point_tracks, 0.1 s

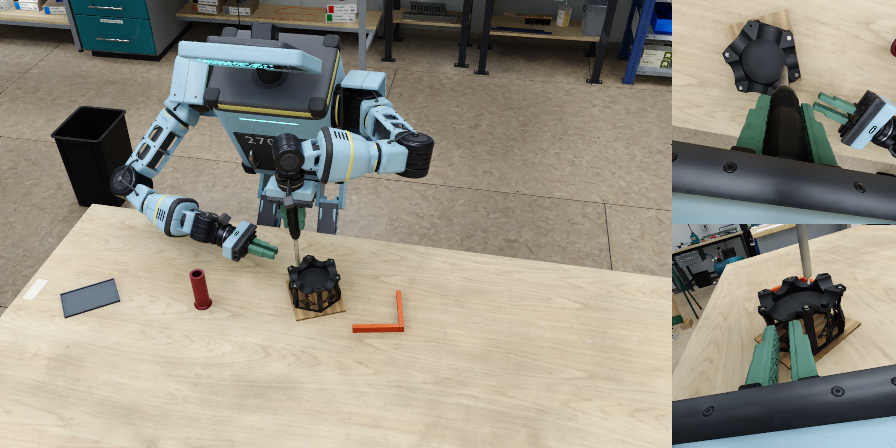R -173 77 1863, 92 32 -23, -38 60 -71, 12. L -103 -2 1704, 3 76 64, -97 -12 19, 28. Base. Camera 2098, -3 -77 -64
0: (231.5, 237.2, 1.891)
1: (273.4, 247.8, 1.874)
2: (268.2, 255.1, 1.852)
10: (289.8, 183.2, 1.627)
11: (284.0, 220.9, 1.709)
12: (302.7, 223.3, 1.700)
base: (0.000, 0.000, 0.000)

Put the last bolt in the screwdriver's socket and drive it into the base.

0: (232.7, 237.0, 1.889)
1: (274.4, 247.7, 1.869)
2: (268.8, 255.0, 1.847)
10: (303.0, 192.1, 1.601)
11: (302.0, 230.8, 1.680)
12: (310.0, 231.8, 1.677)
